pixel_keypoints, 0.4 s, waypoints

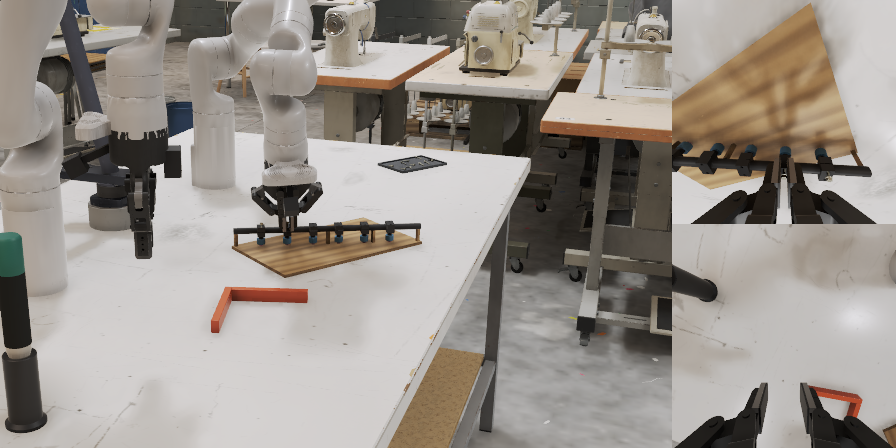R -255 16 1206, -1 95 31, -15 -30 94, 34. L -87 -11 1633, -2 73 68, -99 8 -11, 6. Camera 1326, 1 -95 -31

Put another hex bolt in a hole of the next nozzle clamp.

R305385500307526500309507500 L450411500443491500459489500
